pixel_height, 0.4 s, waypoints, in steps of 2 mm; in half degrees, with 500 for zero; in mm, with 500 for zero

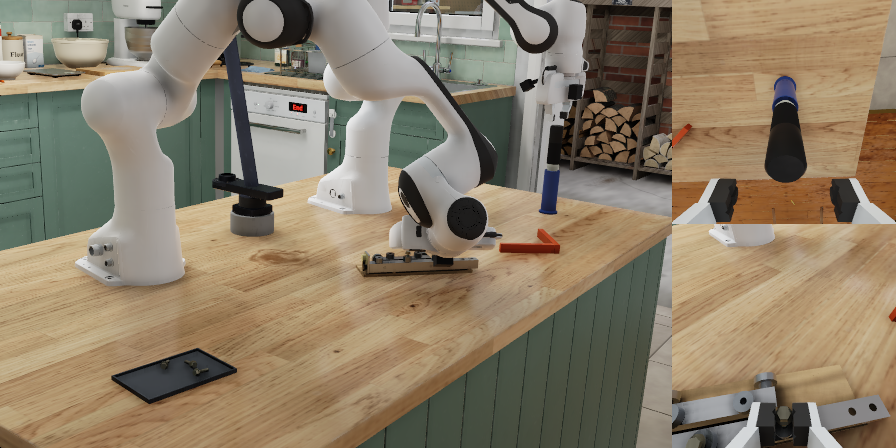R 217 472 1583, -4 43 90, 100 0 5, 11. L 572 280 2114, -1 100 0, 65 0 76, 62. Camera 1295, 1 27 96, 100 -3 0

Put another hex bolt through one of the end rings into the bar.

R435245410510500500489 L556114508
